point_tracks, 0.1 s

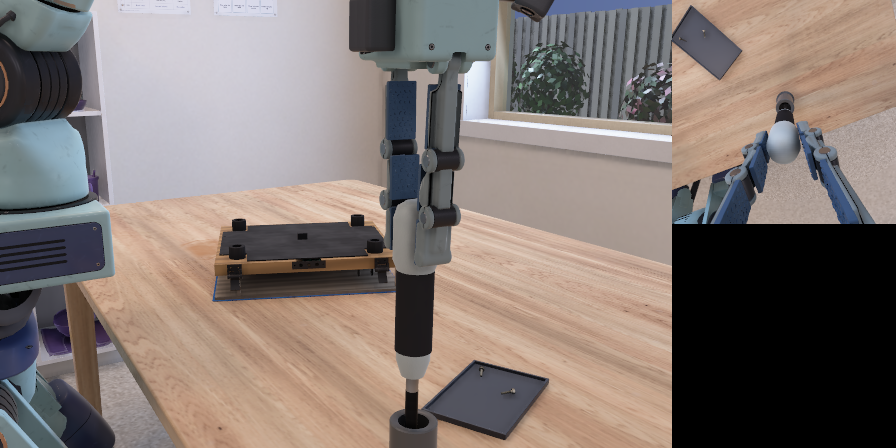R 61 3 496, 0 97 25, 38 23 -90, 35. Base. Camera 375, -1 -97 -24
0: (421.5, 62.9, 0.466)
1: (398.7, 218.7, 0.521)
2: (435.0, 236.0, 0.471)
base: (0.000, 0.000, 0.000)

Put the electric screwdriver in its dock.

0: (420.1, 90.6, 0.471)
1: (408.6, 247.6, 0.510)
2: (421.4, 254.7, 0.492)
